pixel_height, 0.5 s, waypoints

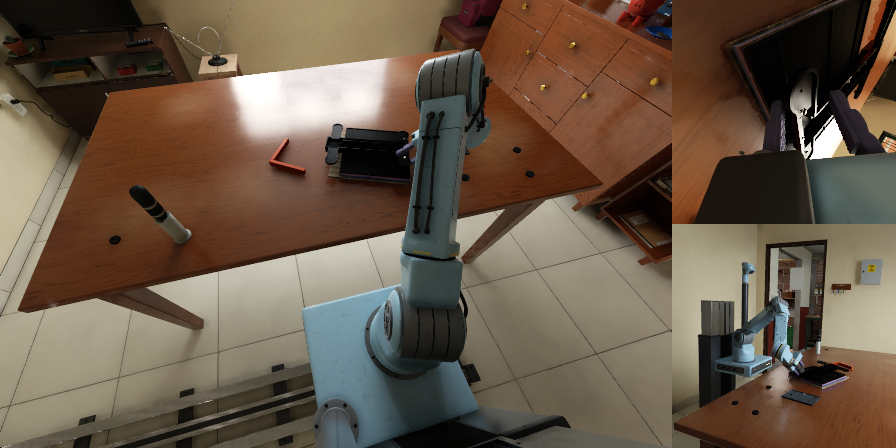R 241 588 619, -70 71 9, -70 -71 8, 45. Base. Camera 630, 0 84 54, 100 0 0

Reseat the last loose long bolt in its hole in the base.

R407161042500500500500
